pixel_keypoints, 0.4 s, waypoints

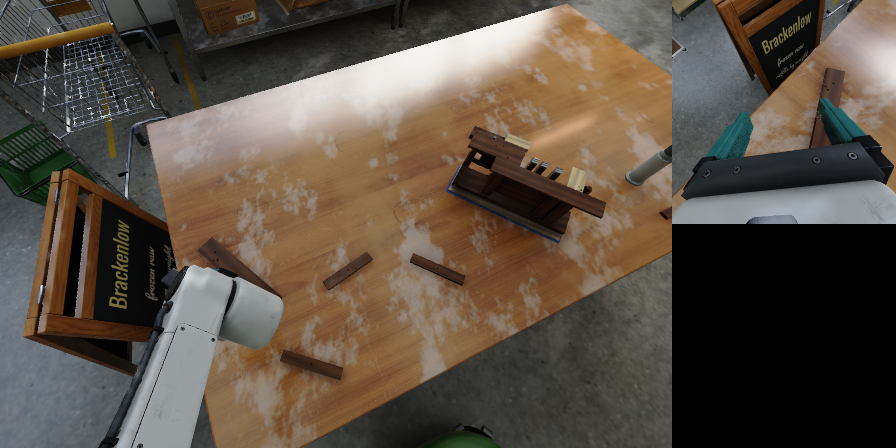R -250 149 590, -60 13 79, 27 -90 35, 94. Base. Head -24 62. Camera 718, 0 -47 -88

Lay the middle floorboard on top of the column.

R429593602388605597428544592 B500500500
